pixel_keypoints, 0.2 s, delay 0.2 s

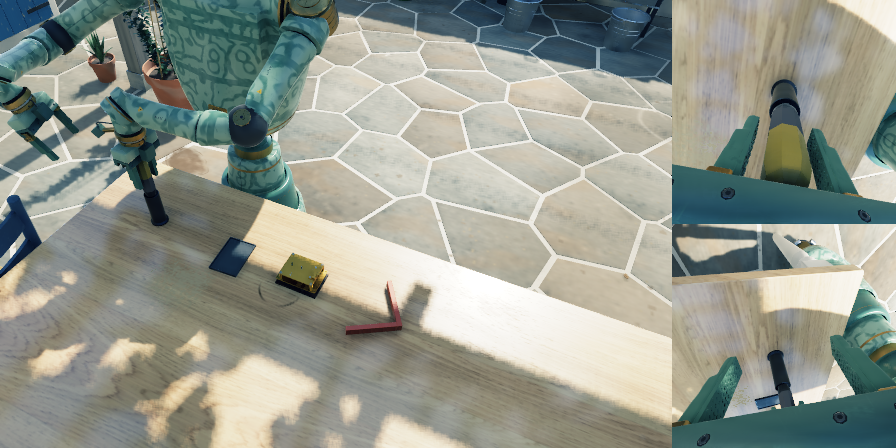R -705 -211 1241, 36 60 72, 20 -80 57, 90. L -488 -119 1232, -4 68 73, 41 -66 64, 50. Base. Camera 983, 3 -69 -72

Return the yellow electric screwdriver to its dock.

R191323500 L297368496318414496300438496
